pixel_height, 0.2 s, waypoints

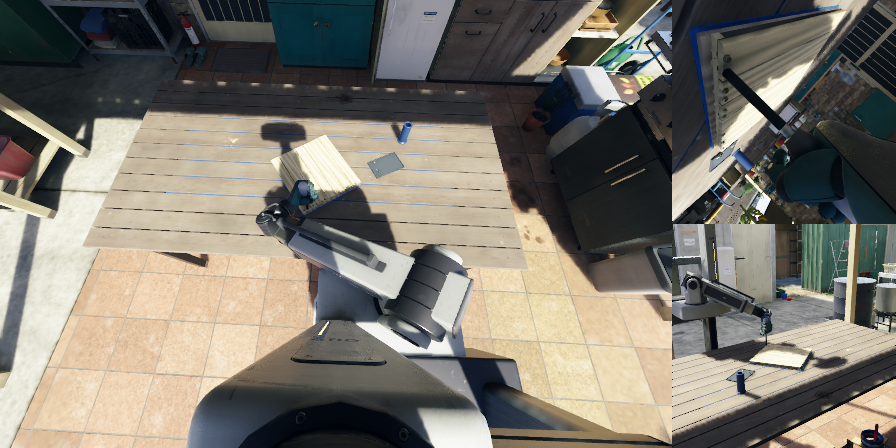R -57 747 426, 97 7 23, -24 18 95, 0, tips 35 66 101, 18 32 74, 5 29 74, -8 26 69, -20 28 68. Base. Camera 884, 0 93 36, 100 0 0

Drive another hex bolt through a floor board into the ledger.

R320190135500501499500t499503499i501500500m500500500r499501489l502501480 B500500500
